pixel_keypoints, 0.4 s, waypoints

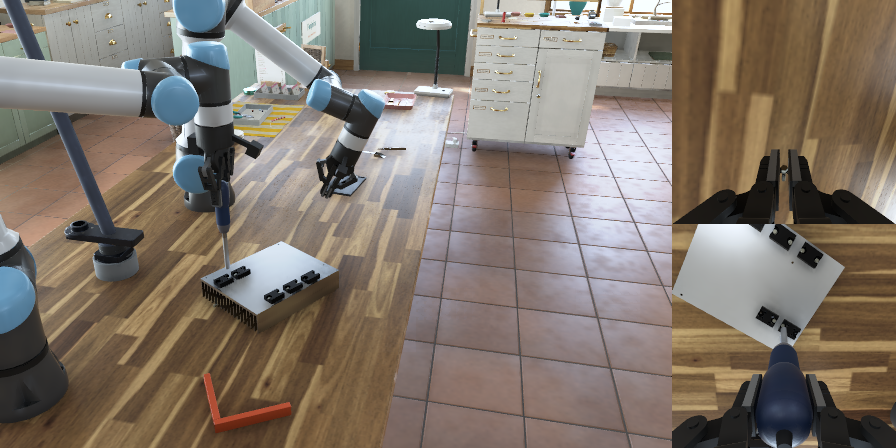R -239 -67 1264, 0 90 44, -22 43 -88, 34. L -23 -98 1720, -41 79 45, -91 -38 -16, 6. Camera 781, 0 -89 -46

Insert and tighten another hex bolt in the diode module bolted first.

R380367500388444497380457503 L504416451474460451483472447
